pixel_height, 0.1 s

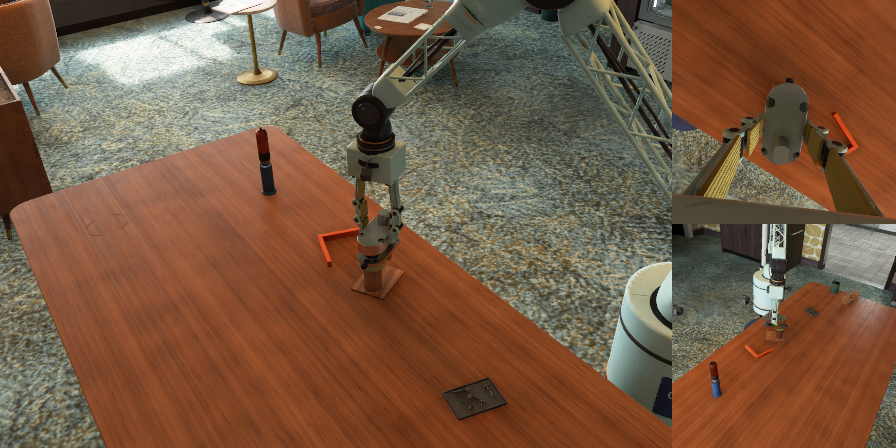R 47 997 1412, 0 100 0, -87 0 50, 70. Base. Camera 1161, -3 57 82, 100 6 0

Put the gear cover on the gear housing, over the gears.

R377229160500500500491
